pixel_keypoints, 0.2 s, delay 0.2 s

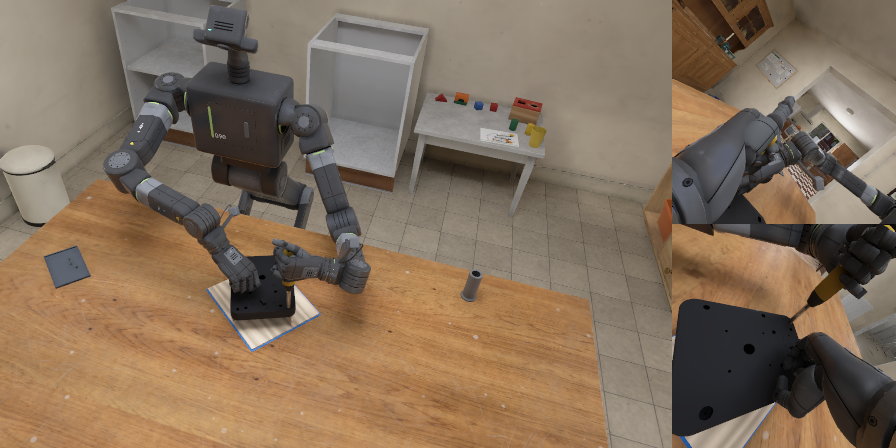R -250 172 1372, -5 77 64, 86 36 -36, 4, tips 18 33 106, 18 61 108, 6 44 74, -10 40 66, -21 39 59. L -158 47 1250, -76 -54 36, 58 -32 75, 0, tips 68 -93 79, 22 -34 68, 6 -30 60, -11 -25 55, -29 -43 71. Base. Camera 1126, 7 -76 -65

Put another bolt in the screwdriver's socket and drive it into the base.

R404545500405591499410595501t500500500i500500500m500500500r500500499l500500500 L468571495443522506434526504t495498500i500499495m500497497r500497496l500500499 B500500500
